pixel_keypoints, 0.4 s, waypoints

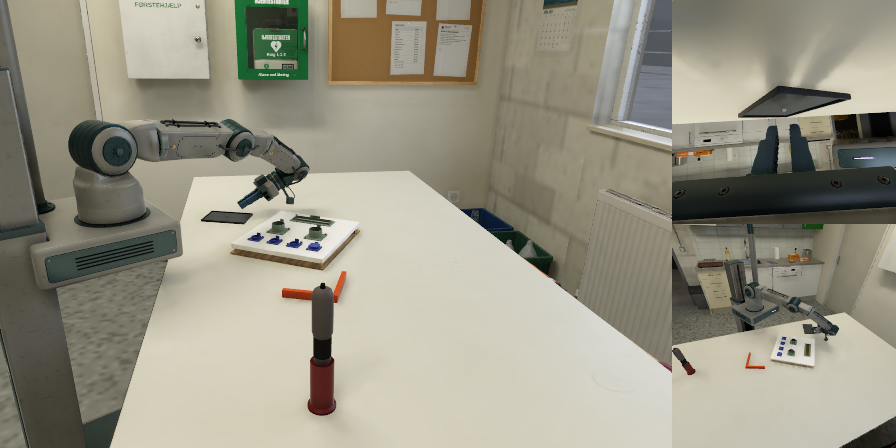R -316 -68 1699, -81 56 -17, 40 32 -86, 12. Base. Camera 569, 2 -94 -34

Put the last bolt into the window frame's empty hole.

R422453494392480495394485495
